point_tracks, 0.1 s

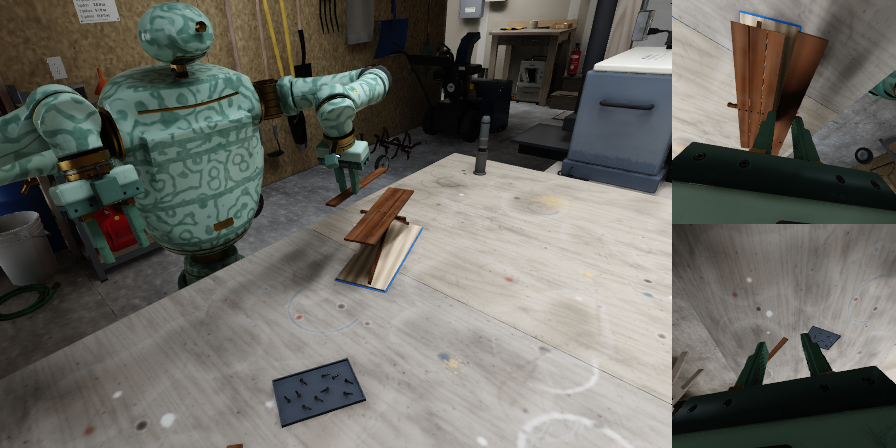R -337 38 632, 25 91 32, 60 -41 69, 46. L 32 -88 952, 17 73 66, -88 -18 43, 23. Base. Camera 601, -6 -87 -48
0: (90.7, 175.1, 0.594)
1: (103.5, 256.2, 0.610)
2: (143.5, 237.7, 0.655)
10: (340.1, 143.4, 0.873)
11: (340.4, 185.1, 0.962)
12: (356.4, 187.6, 0.943)
base: (0.000, 0.000, 0.000)

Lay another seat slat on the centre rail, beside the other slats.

0: (89.5, 176.0, 0.593)
1: (102.5, 257.1, 0.609)
2: (142.7, 238.5, 0.654)
10: (339.6, 143.6, 0.871)
11: (341.8, 185.6, 0.958)
12: (354.1, 187.5, 0.944)
base: (0.000, 0.001, 0.022)
